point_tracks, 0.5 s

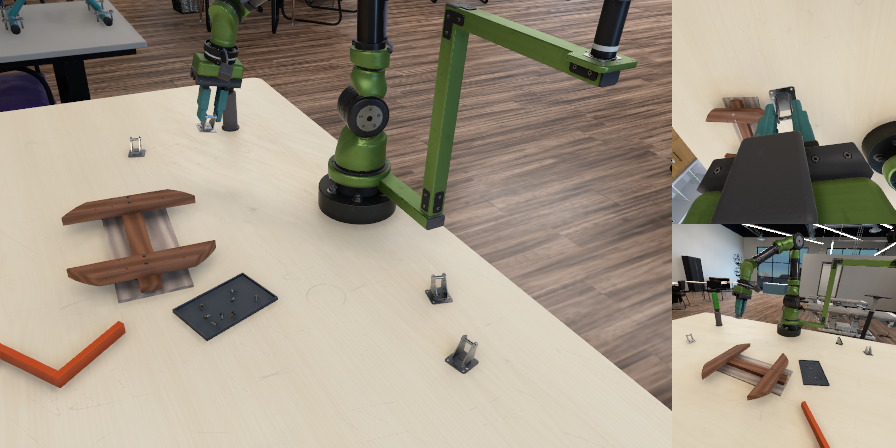R -269 -234 1294, -27 81 52, 86 -4 51, 24. Camera 674, 3 -84 -54
0: (218.2, 59.4, 1.232)
1: (198.5, 112.4, 1.283)
2: (218.6, 113.5, 1.305)

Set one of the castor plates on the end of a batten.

0: (188.6, 69.6, 1.183)
1: (181.2, 122.6, 1.254)
2: (189.9, 125.6, 1.251)
